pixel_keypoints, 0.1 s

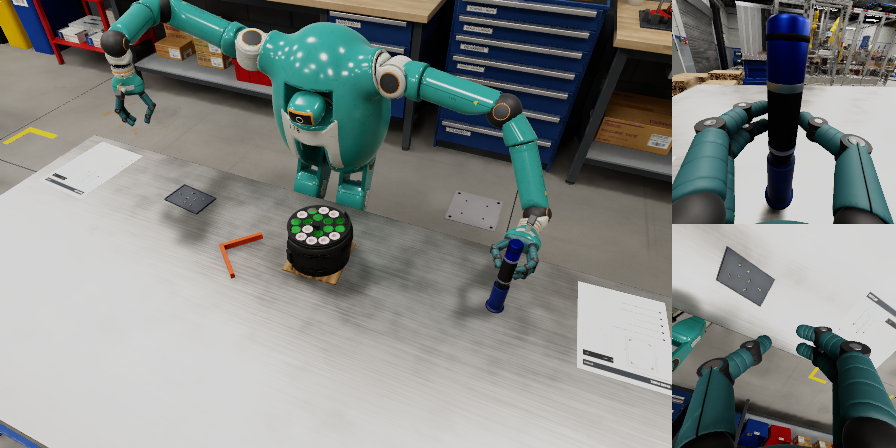R -610 -325 1460, 1 74 67, -100 5 -4, 27, tips 0 -23 146, 12 21 147, -12 21 146. L 424 106 1160, -56 56 -61, -83 -37 42, 29, tips 0 23 145, 12 -23 146, -12 -23 146. Base. Camera 1007, -1 -74 -67

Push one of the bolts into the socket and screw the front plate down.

R292288500t500500500i500499500m500500500 L687515492664553489679561494t500475489i500520493m500520493
